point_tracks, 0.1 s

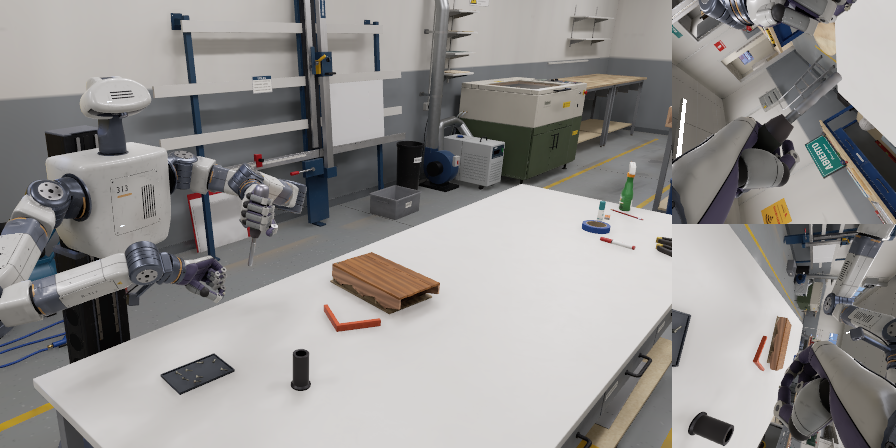R -257 171 1357, 78 58 20, 1 -34 94, 0, tips 18 41 105, 19 54 107, 6 44 66, -10 42 59, -22 41 53. L -126 3 1311, 83 35 -44, 54 -29 79, 0, tips 35 -64 103, 20 -38 68, 5 -36 68, -9 -30 66, -21 -29 65. Base. Camera 815, 3 -94 -33
0: (181.8, 266.9, 1.332)
1: (224.1, 298.1, 1.348)
2: (225.7, 294.1, 1.366)
3: (0.018, 0.041, 0.105)
4: (0.019, 0.054, 0.107)
5: (0.006, 0.044, 0.066)
6: (-0.010, 0.042, 0.059)
7: (-0.022, 0.041, 0.053)
10: (239.1, 206.3, 1.364)
11: (281.9, 223.0, 1.319)
12: (276.5, 225.6, 1.303)
13: (0.035, -0.064, 0.103)
14: (0.020, -0.038, 0.068)
15: (0.005, -0.036, 0.068)
16: (-0.009, -0.030, 0.066)
17: (-0.021, -0.029, 0.065)
base: (0.000, 0.000, 0.000)

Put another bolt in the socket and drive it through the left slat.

0: (181.2, 271.1, 1.324)
1: (228.2, 295.1, 1.347)
2: (228.7, 291.3, 1.366)
3: (0.018, 0.043, 0.104)
4: (0.019, 0.053, 0.107)
5: (0.006, 0.045, 0.066)
7: (-0.021, 0.041, 0.052)
10: (238.8, 207.3, 1.365)
11: (281.5, 224.2, 1.320)
12: (276.0, 226.8, 1.305)
13: (0.034, -0.066, 0.102)
14: (0.021, -0.045, 0.058)
15: (0.005, -0.042, 0.056)
16: (-0.011, -0.041, 0.053)
17: (-0.023, -0.040, 0.047)
